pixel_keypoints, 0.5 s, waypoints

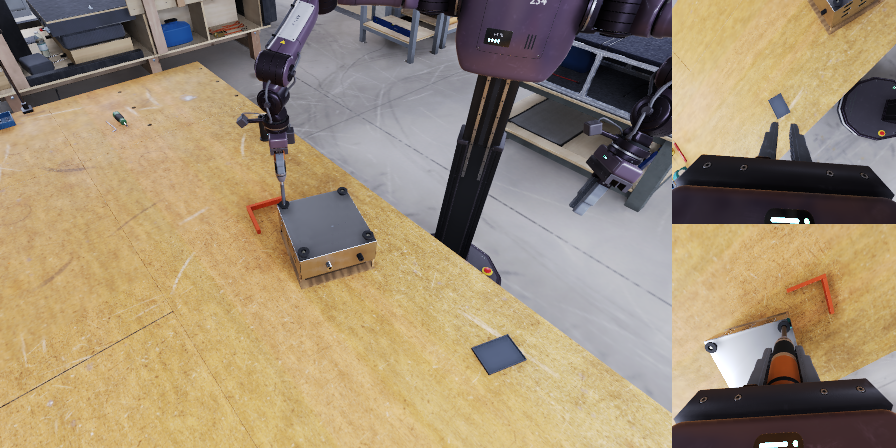R -158 -167 1177, -1 72 70, -16 -69 71, 32. L 506 -37 861, -39 77 51, 20 -47 86, 15. Base. Camera 1748, 0 -71 -70

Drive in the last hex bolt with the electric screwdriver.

R440360505444418515444411496 L782399500737466500743477500 B500500500
